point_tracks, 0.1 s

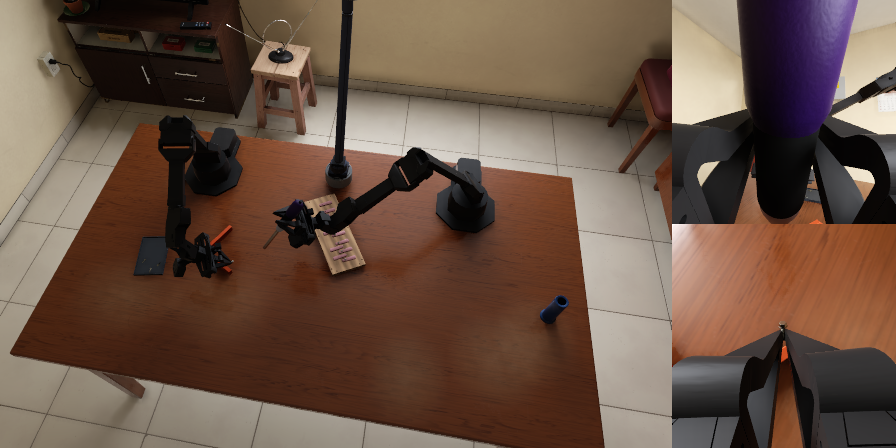R -346 124 1520, 56 35 75, 33 74 -59, 2. L -172 -17 1394, -79 -11 -61, -30 -79 53, 29. Camera 1395, -1 -55 -83
0: (197.5, 250.6, 1.430)
1: (226.1, 259.2, 1.526)
2: (227.4, 264.6, 1.514)
10: (310.0, 221.5, 1.467)
11: (274.5, 210.5, 1.407)
12: (278.4, 223.8, 1.381)

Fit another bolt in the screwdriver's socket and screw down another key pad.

0: (208.9, 249.7, 1.433)
1: (239.0, 255.9, 1.526)
2: (240.3, 260.9, 1.515)
10: (309.8, 221.6, 1.467)
11: (274.7, 211.8, 1.404)
12: (277.8, 222.4, 1.383)
